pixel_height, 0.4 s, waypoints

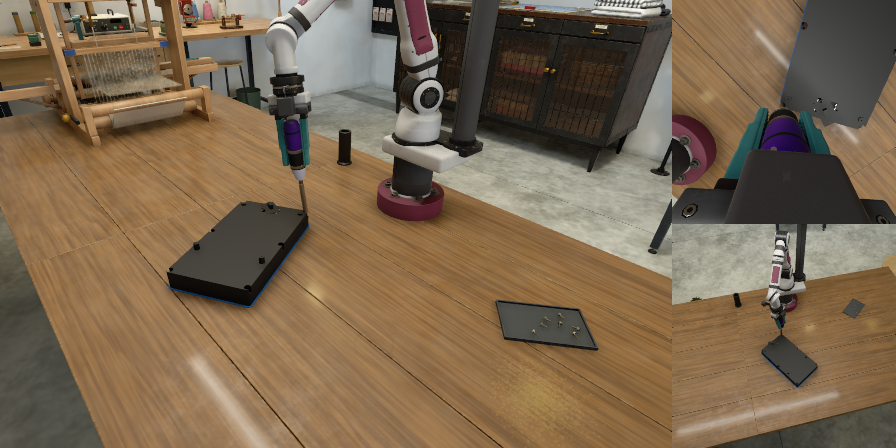R -83 361 867, 8 99 -15, -99 10 13, 34. Camera 538, 1 52 86, 100 -1 0

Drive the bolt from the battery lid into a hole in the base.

R300157179496500510490
